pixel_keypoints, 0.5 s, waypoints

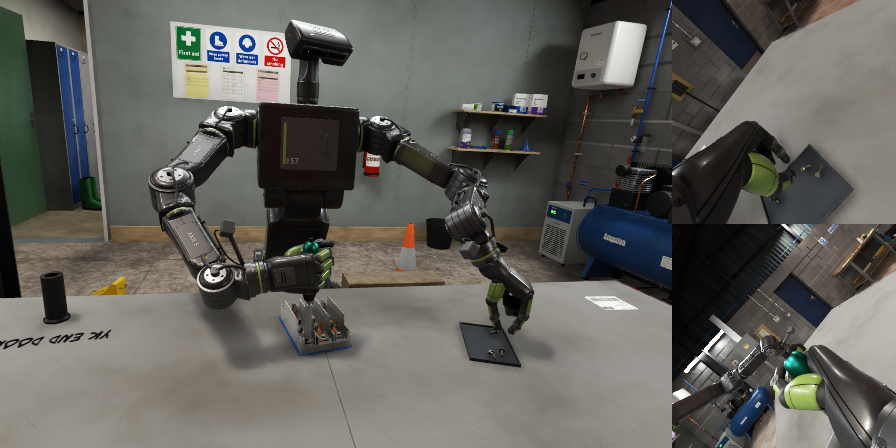R -13 53 797, 59 -25 77, 80 6 -59, 0, tips 35 64 103, 20 38 68, 5 37 68, -9 32 63, -22 31 61. L 340 205 804, -6 97 25, -92 -15 36, 3, tips 15 -34 124, 16 -60 126, 6 -43 74, -10 -40 66, -21 -39 60. Base. Camera 441, 6 -97 -25

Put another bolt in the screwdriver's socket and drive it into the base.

R452576503488543503496546503t499501500i502508487m499508488r499511491l499511488 L677568499663649498672652501t500500500i500500500m500500500r500500499l500500500 B500500500
